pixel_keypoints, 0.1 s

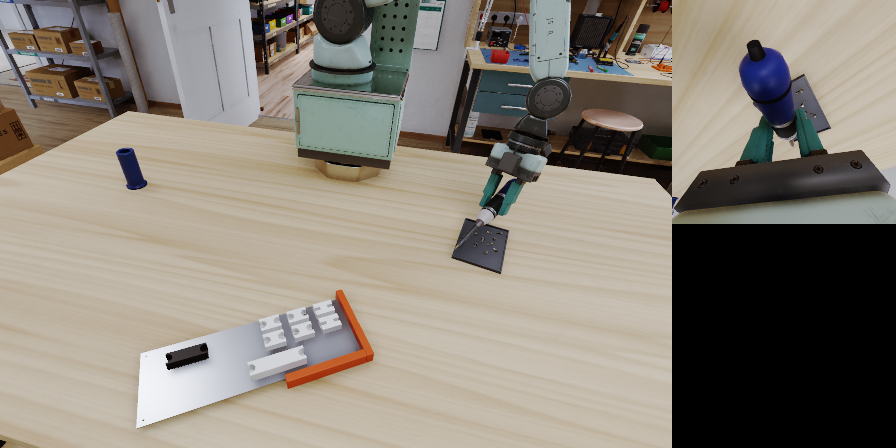R 340 -40 756, -26 88 41, 68 46 -57, 32. Camera 1247, 3 -79 -61

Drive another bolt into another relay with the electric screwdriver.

R686382491655460480664466504
